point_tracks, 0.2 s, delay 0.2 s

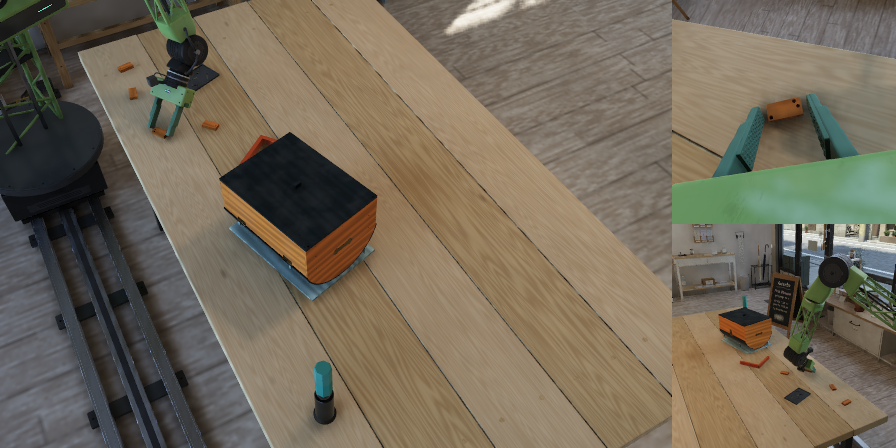R -496 -263 1974, -35 92 16, -87 -38 32, 56. Base. Camera 1368, -1 -63 -77
0: (172.6, 89.1, 1.955)
1: (170.0, 134.3, 1.962)
2: (148.7, 125.1, 1.986)
base: (0.000, 0.000, 0.000)

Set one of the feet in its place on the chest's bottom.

0: (172.5, 88.9, 1.955)
1: (163.9, 131.5, 1.968)
2: (154.6, 127.4, 1.979)
